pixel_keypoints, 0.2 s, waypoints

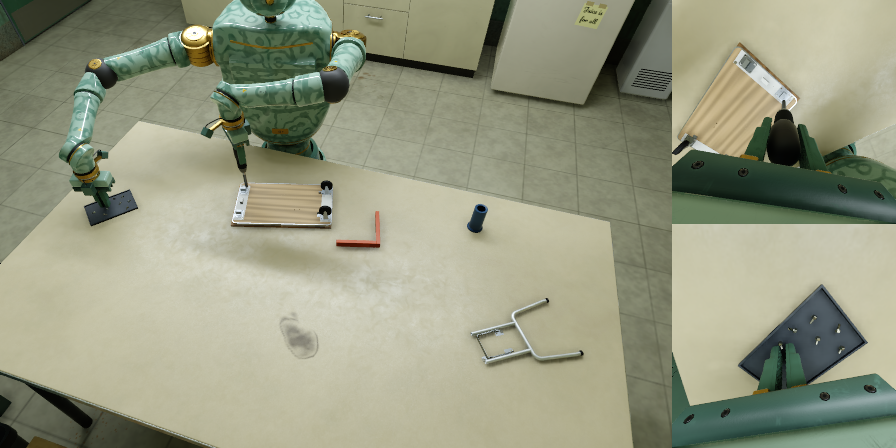R -746 -68 1473, 0 65 76, 100 0 0, 7. L -296 -210 1409, 0 65 76, -47 -67 57, 34. Base. Camera 1854, 1 -65 -76

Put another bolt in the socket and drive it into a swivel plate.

R254427500267467500273467500 L398350500402390498407403502
